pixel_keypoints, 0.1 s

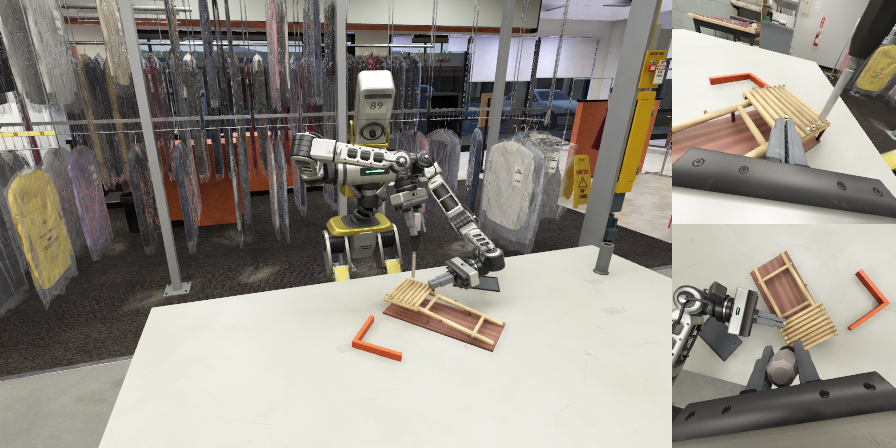R 245 18 1110, 26 96 3, -78 23 -58, 28. L 295 182 1125, -93 34 -12, -24 -32 92, 2. Base. Camera 630, -2 -94 -34

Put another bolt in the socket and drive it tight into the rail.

R572437493584494486580496500 L631566499594583503599591496 B500500500
